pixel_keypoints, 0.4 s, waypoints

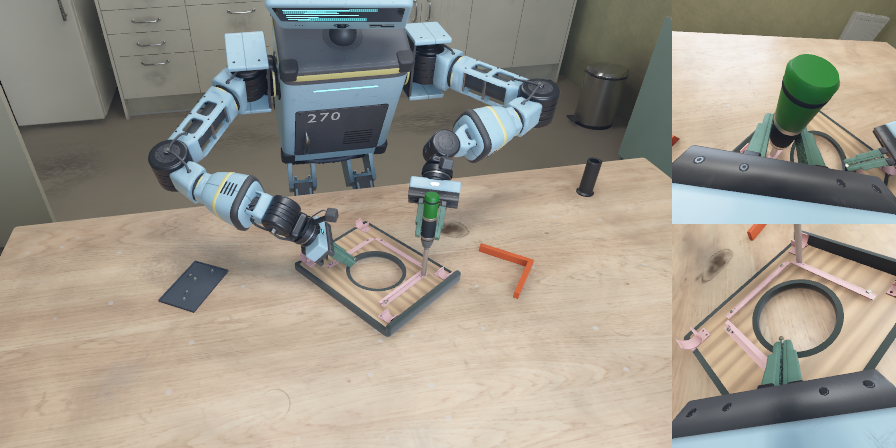R 31 86 1280, 73 51 46, 9 60 -80, 2. L 201 19 1172, -20 93 -31, -97 -14 21, 31. Base. Camera 876, -1 -80 -60

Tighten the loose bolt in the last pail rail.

R474517501511551499512558504 L598431493586504491595506497 B500500500
